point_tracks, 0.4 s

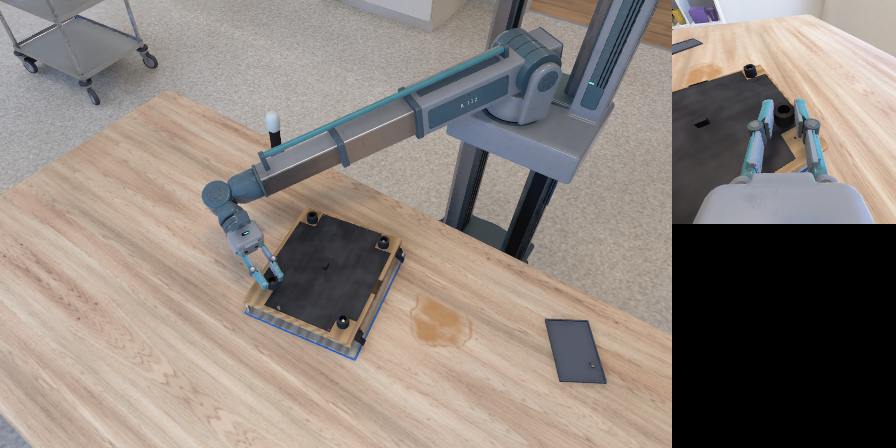R -144 118 1117, 56 77 -31, -82 43 -39, 26. Base. Camera 1032, -2 -65 -76
0: (242.1, 234.1, 1.154)
1: (278.3, 271.8, 1.126)
2: (260.2, 281.7, 1.109)
base: (0.000, 0.000, 0.000)

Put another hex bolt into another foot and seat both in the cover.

0: (235.7, 240.6, 1.180)
1: (265.4, 279.2, 1.139)
2: (257.6, 283.4, 1.132)
